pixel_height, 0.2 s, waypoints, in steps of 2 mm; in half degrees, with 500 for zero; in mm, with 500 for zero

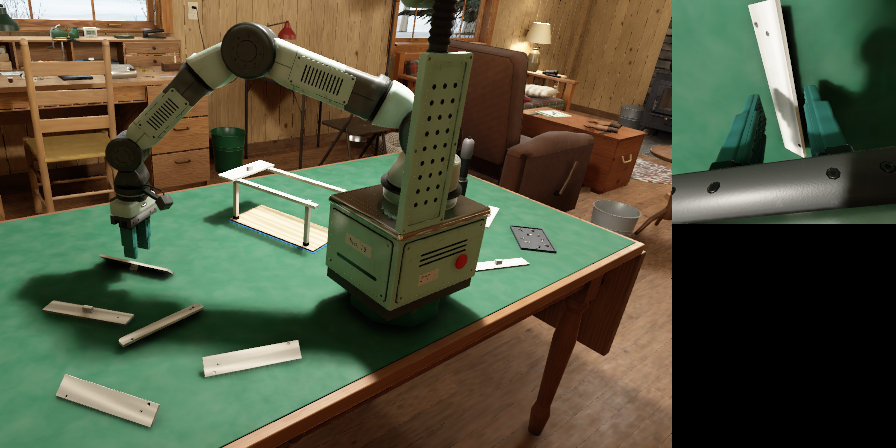R -395 573 1027, 0 100 0, -26 0 -97, 37. Camera 1392, 3 42 90, 100 -8 0

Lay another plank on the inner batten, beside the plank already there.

R140252404500500500495
